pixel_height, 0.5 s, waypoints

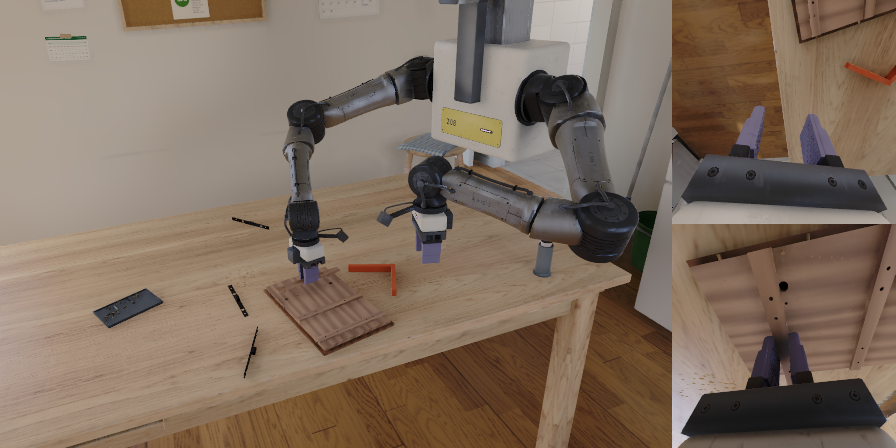R -103 709 1174, 0 100 0, 54 0 -84, 15. L 175 555 1004, -1 100 0, -8 0 100, 46. Base. Camera 763, -2 43 90, 100 4 0

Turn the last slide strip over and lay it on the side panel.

R309275059500501500485 L427250208500500500500 B500500500
